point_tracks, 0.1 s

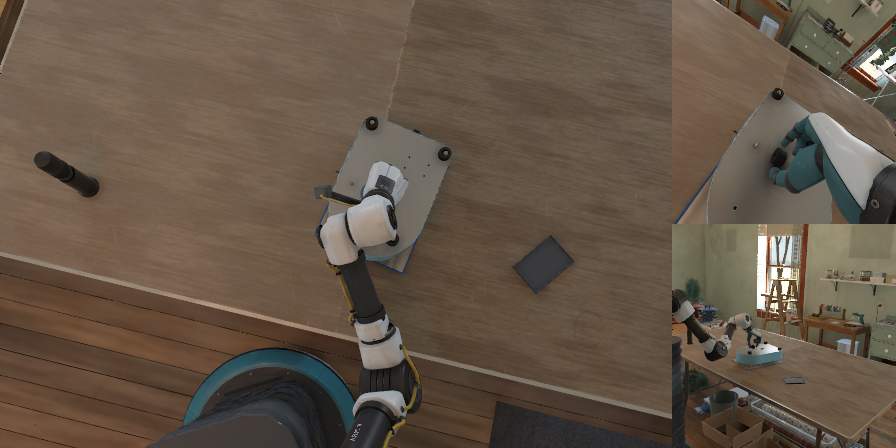R 74 -72 1186, -9 16 98, 40 -90 18, 23, tips 15 21 124, 15 73 126, 6 44 74, -10 40 66, -22 40 59. Base. Camera 1259, 0 -19 -98
0: (380.6, 174.4, 1.068)
1: (366.8, 197.6, 1.182)
2: (374.8, 179.3, 1.190)
3: (0.015, 0.021, 0.124)
4: (0.015, 0.073, 0.126)
5: (0.006, 0.044, 0.074)
6: (-0.010, 0.040, 0.066)
7: (-0.022, 0.040, 0.059)
base: (0.000, 0.000, 0.000)

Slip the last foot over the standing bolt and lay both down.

0: (369.3, 169.4, 1.069)
1: (366.3, 196.9, 1.182)
2: (374.2, 178.8, 1.190)
3: (0.016, 0.020, 0.124)
7: (-0.021, 0.040, 0.059)
